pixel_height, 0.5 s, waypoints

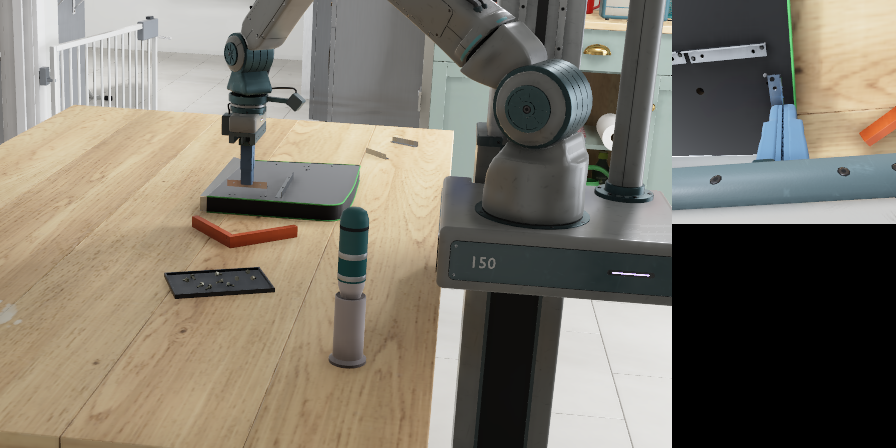R -136 514 1940, 1 100 0, -11 0 -99, 0. Base. Camera 581, 1 29 96, 100 -4 0

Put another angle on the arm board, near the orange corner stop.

R246178066501500500501 B500500500
